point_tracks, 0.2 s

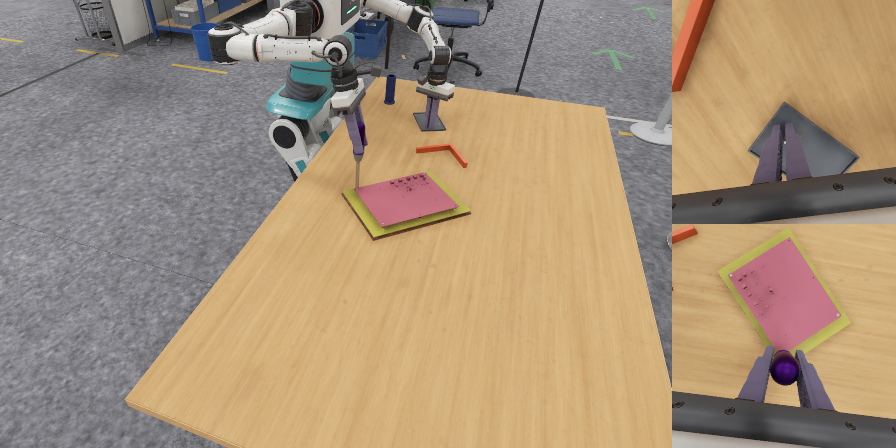R 69 -219 1199, 25 79 56, -34 61 -72, 32. L 357 -379 1643, 0 76 64, -76 -42 50, 6. Base. Camera 783, 0 -76 -64
0: (349.9, 103.3, 1.132)
1: (362.4, 139.8, 1.218)
2: (356.8, 148.7, 1.180)
10: (433.4, 93.3, 1.565)
11: (425.7, 122.4, 1.649)
12: (431.7, 124.5, 1.636)
base: (0.000, 0.000, 0.000)

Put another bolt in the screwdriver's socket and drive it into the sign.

0: (350.0, 102.9, 1.132)
1: (360.7, 142.1, 1.206)
2: (358.5, 145.6, 1.191)
10: (433.3, 93.2, 1.566)
11: (426.0, 122.5, 1.649)
12: (431.4, 124.4, 1.637)
